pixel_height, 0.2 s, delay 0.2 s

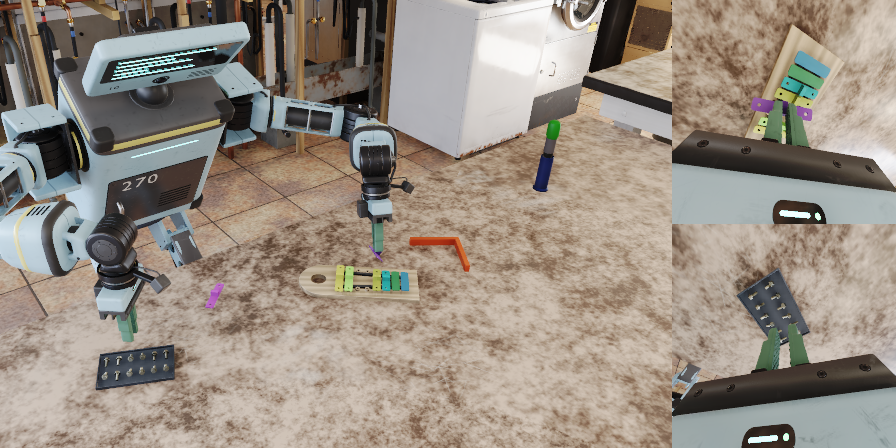R -369 802 897, 0 100 0, -5 0 -100, 14. L 123 827 1247, 8 97 -25, 17 -26 -95, 7. Base. Camera 915, 1 53 85, 100 -3 0

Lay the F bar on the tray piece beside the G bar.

R129330113500500500500 L372250084510506467493 B500500500
